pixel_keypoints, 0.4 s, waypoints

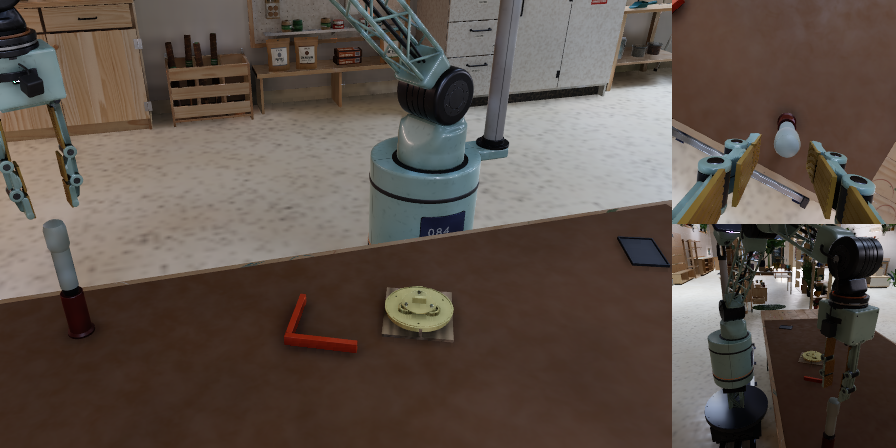R -473 -45 1005, 2 87 49, -81 30 -50, 56. Base. Camera 736, 0 -87 -49

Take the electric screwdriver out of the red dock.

R193364502235457503187476502 B500500500
